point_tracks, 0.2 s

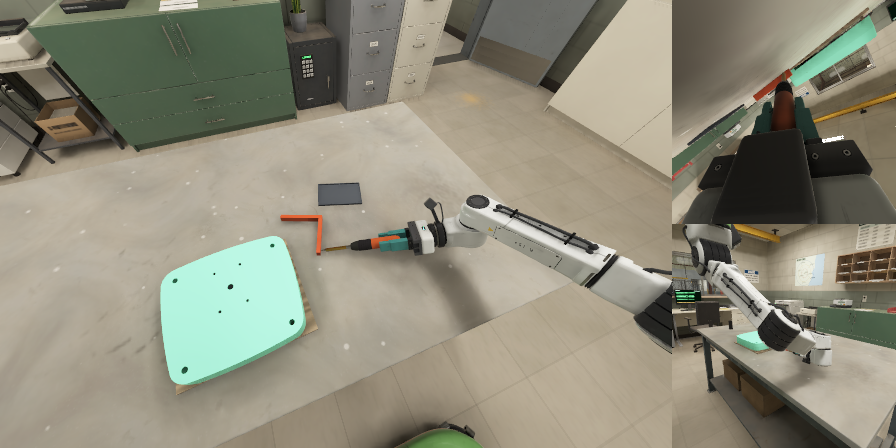R 132 50 635, -96 16 22, -11 50 -86, 30. Base. Head -20 56. Camera 1364, 0 -56 -83
0: (428.1, 234.6, 0.609)
1: (382.0, 235.9, 0.657)
2: (383.3, 246.2, 0.613)
base: (0.000, 0.000, 0.000)
head: (-0.347, 0.979)

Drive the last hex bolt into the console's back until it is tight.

0: (427.7, 234.1, 0.608)
1: (382.1, 238.7, 0.645)
2: (382.6, 243.1, 0.626)
